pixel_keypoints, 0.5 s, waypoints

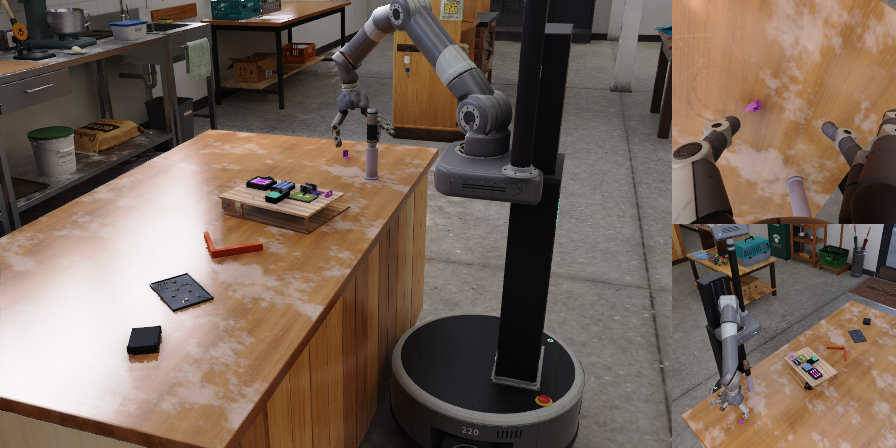R 80 -305 2433, 15 91 38, 99 -12 -11, 112, tips 0 -72 176, 30 125 157, 0 63 178, -30 124 157. Base. Camera 751, -2 -92 -39

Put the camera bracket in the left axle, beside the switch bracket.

R512322503501373497526368511t500516500i500500500m500476500r500501499 B500500500
